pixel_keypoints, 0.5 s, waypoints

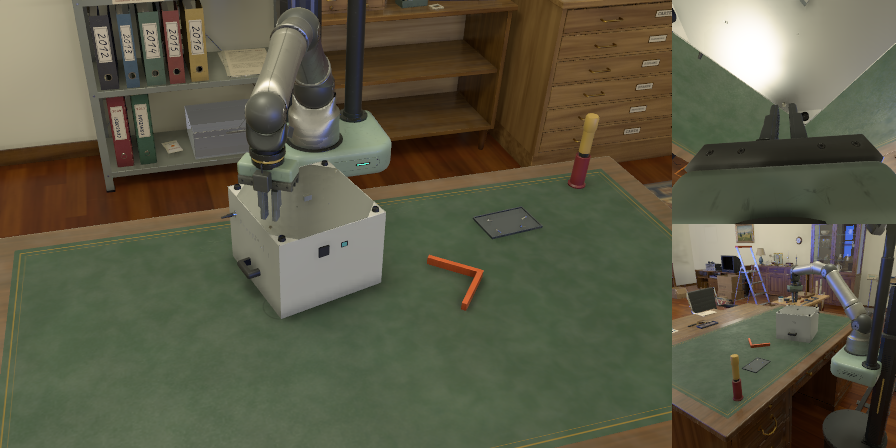R -132 -22 1490, -1 82 57, 96 16 -22, 13. Base. Camera 1065, 2 -82 -57

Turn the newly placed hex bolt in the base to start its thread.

R433409500427489494442482509
